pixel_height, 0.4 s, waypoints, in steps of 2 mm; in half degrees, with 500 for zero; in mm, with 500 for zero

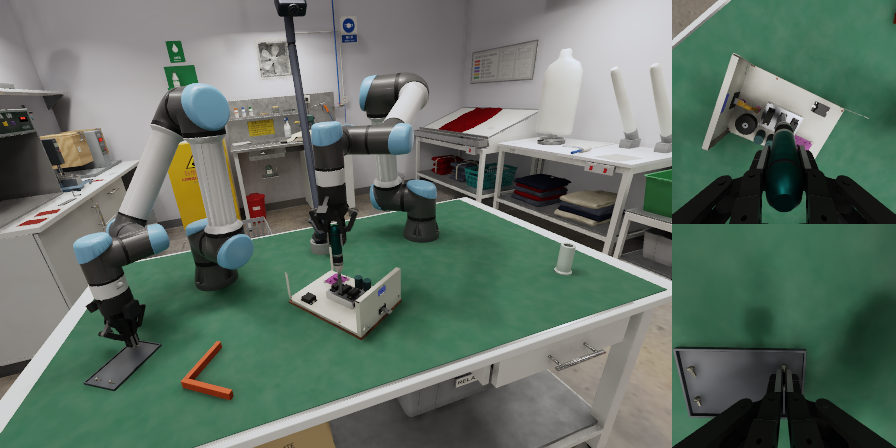R -597 564 676, 0 100 0, 25 0 97, 2. L -31 366 799, 0 100 -1, -96 0 27, 30. Camera 1360, -3 38 92, 100 8 0

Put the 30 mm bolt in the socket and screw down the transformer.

R129335402500500500498 L335236496500500500490
